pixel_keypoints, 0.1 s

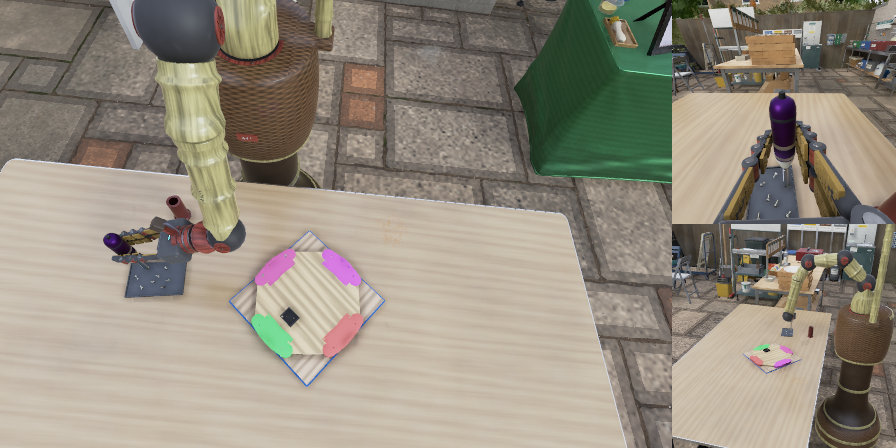R -504 59 831, -96 14 25, -2 -90 43, 34. Base. Camera 959, 8 -44 -89

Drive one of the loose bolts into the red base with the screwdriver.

R329528491285552498289527489
